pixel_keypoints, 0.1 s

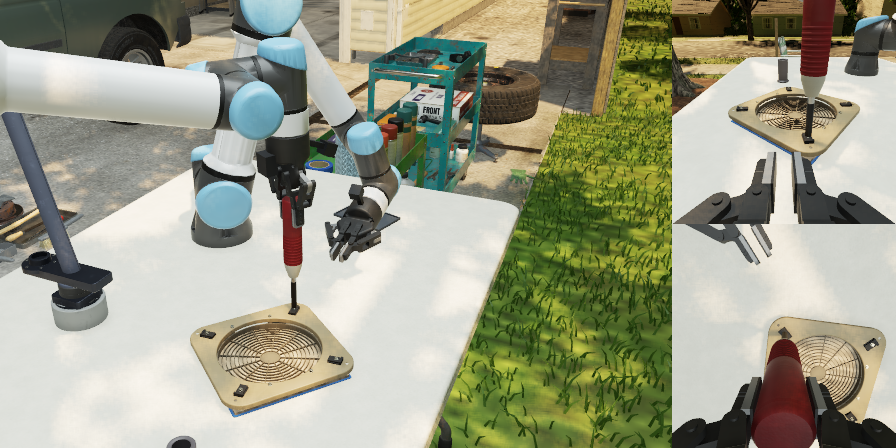R -79 -25 1160, 2 89 46, 58 37 -73, 35. L 10 55 1326, -38 57 -73, -92 -18 35, 12. Camera 732, 1 -90 -44

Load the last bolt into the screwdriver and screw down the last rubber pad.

R451386501448474498462487504 L525490500497536500511541500
